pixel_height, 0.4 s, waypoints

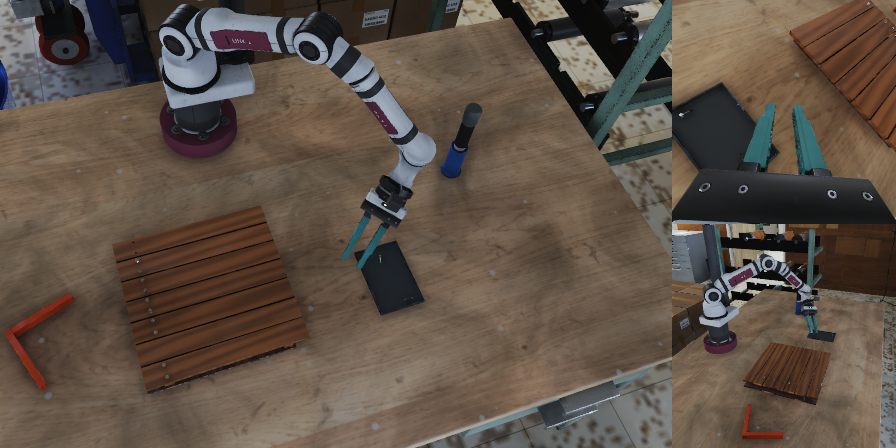R 131 1145 630, -43 69 -58, -89 -20 42, 22. Camera 1210, 7 85 52, 100 -8 0

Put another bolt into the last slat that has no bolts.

R376248058471462489500
